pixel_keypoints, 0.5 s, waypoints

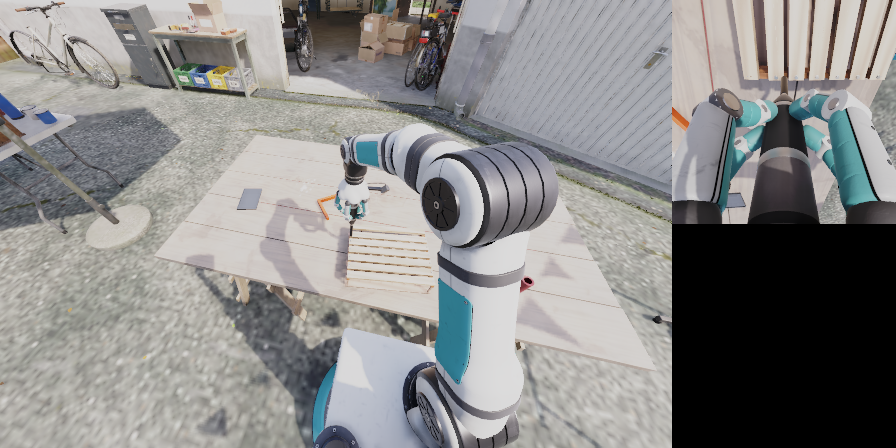R 57 -41 796, 1 63 78, -86 40 -31, 28, tips 0 -23 145, 22 -9 145, 14 17 144, -12 17 144, -21 -7 145. Base. Head 13 51. Camera 1577, 0 -63 -78

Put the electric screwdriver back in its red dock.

R517443496518479494511484500t497530479i464509473m481473477r521470472l541511464 B500500500
